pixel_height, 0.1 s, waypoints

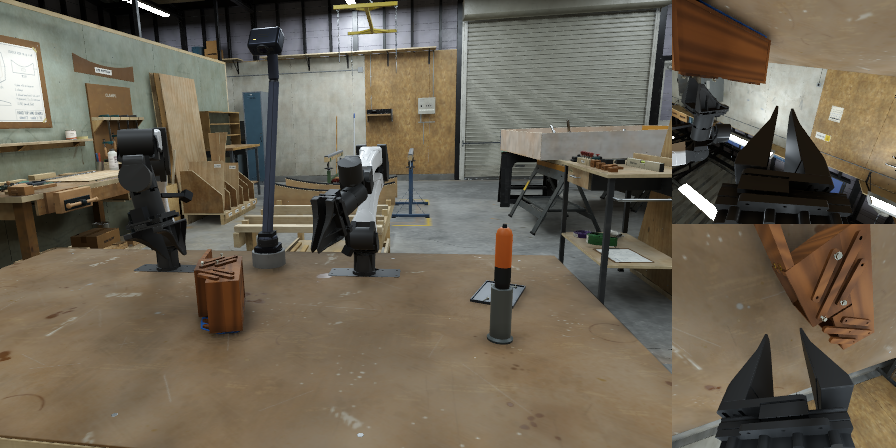R -366 270 1009, 21 97 -8, 96 -22 -17, 40. L -51 278 1034, -57 34 -75, 79 -2 -61, 16. Camera 419, -1 21 98, 100 3 0

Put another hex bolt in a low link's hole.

R174251150500500499500 L327249137502491498500
